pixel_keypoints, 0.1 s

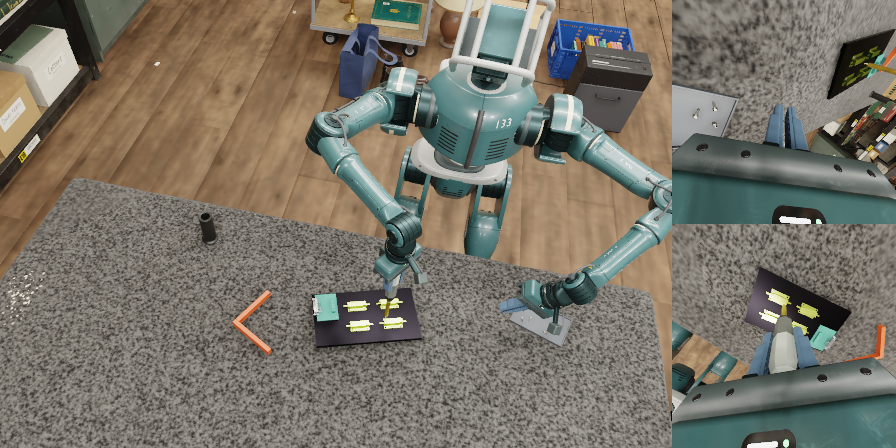R 138 140 1351, -3 62 79, -73 52 -43, 27. L 447 220 1471, -62 32 72, -74 -53 -41, 5. Base. Camera 1359, 3 -62 -79

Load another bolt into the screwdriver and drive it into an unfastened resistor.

R562542500558581495553588504 L717606495677627497686629501
